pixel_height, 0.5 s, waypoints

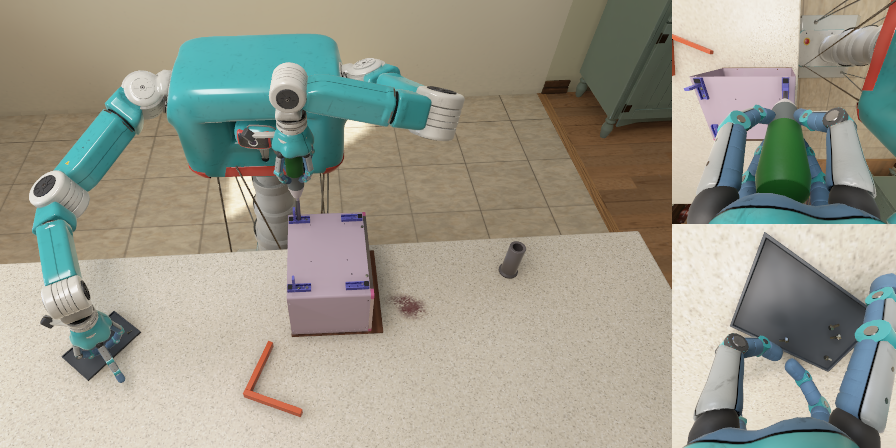R -523 1056 540, 0 100 0, 78 0 63, 9, tips 0 -11 111, 96 0 108, 0 11 111, -95 0 110. L -92 767 800, -1 100 0, -74 -1 68, 28, tips 0 23 122, 21 0 123, 0 -18 122, -21 0 122. Base. Camera 1088, -1 76 65, 100 1 0

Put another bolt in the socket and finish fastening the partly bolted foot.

R104349031500500500501t500500500i501500500m500501500r498500498 L294175312500500500486t500476486i460496469m499537470r539496470
